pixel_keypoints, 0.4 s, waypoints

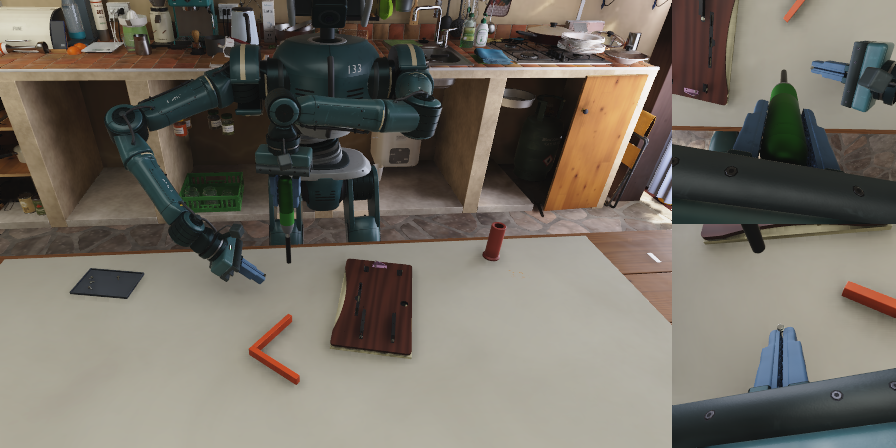R -186 129 1100, 69 56 46, 10 55 -83, 2. L -109 -52 992, -2 83 55, -99 -8 8, 33. Base. Camera 1543, 2 -83 -55

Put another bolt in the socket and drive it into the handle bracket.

R405539504445573499446579504 L447387500445462498454464501 B500500500
